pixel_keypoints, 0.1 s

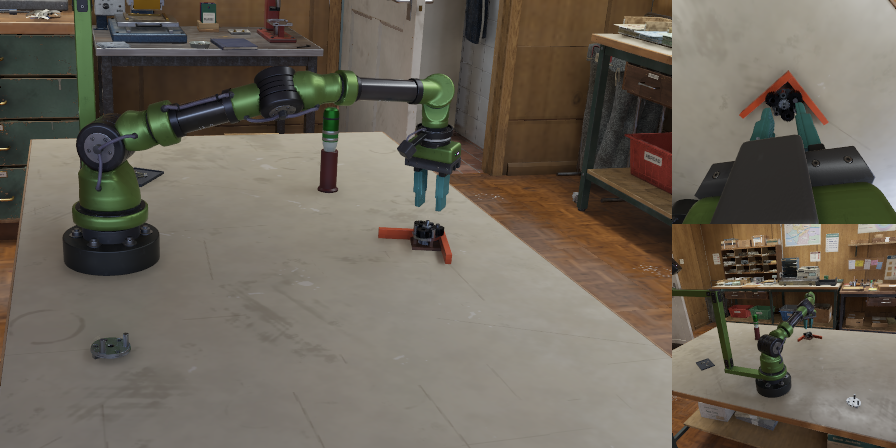R 183 -44 1741, -1 90 43, 87 22 -45, 33. Camera 633, 5 -94 -34

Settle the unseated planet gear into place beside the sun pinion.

R597376502581459501606468501
